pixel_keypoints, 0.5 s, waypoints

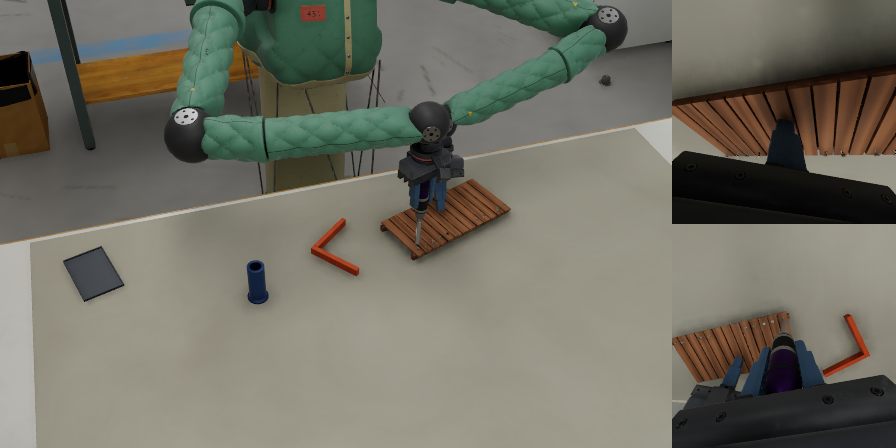R 192 -56 1799, 0 74 67, -82 38 -42, 30. L 261 -47 2002, 6 95 30, 99 -10 12, 0. Base. Camera 1357, 1 -74 -68

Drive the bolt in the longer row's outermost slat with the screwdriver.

R588398500590457499577466501 L602404502606472502599473502 B500500500
